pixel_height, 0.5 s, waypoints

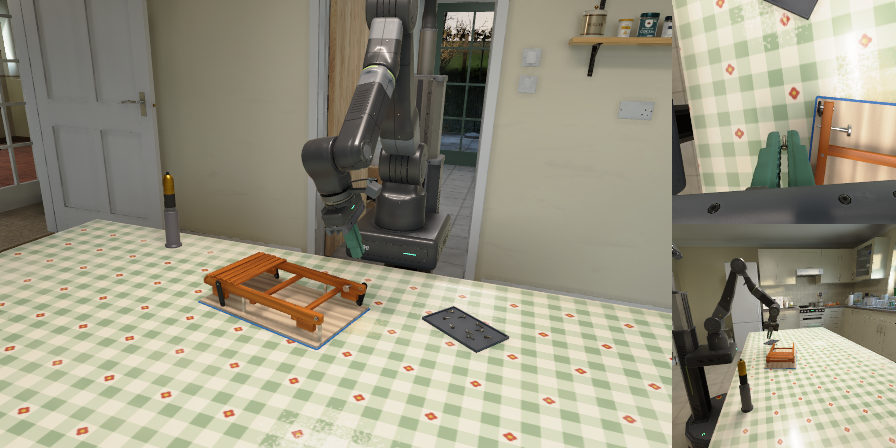R 57 381 981, 33 93 13, -38 26 -89, 6. Base. Camera 504, 1 31 95, 100 -3 0

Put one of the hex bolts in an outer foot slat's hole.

R283229139513509564494 B500500500
